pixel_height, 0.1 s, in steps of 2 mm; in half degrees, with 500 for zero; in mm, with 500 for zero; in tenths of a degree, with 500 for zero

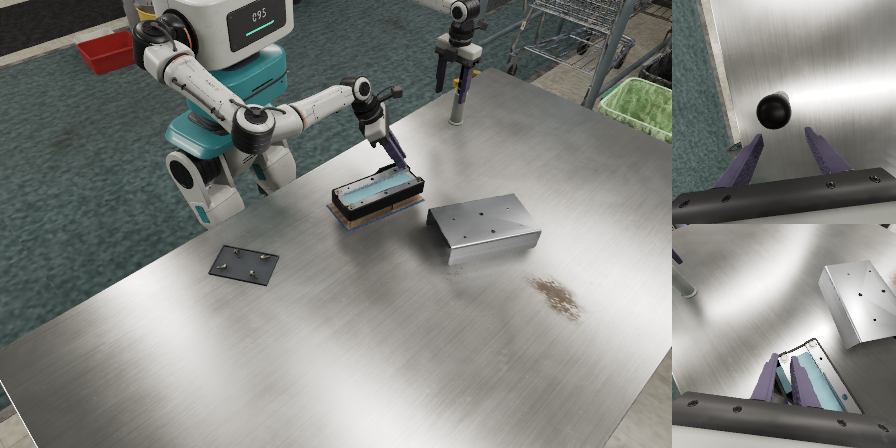R 188 893 1157, 52 85 3, -5 7 -100, 22. L 361 856 1439, 0 100 0, 69 -1 -72, 76. Base. Camera 1745, 1 70 71, 100 -1 0

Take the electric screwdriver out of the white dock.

R399152438 L450093445 B500500500
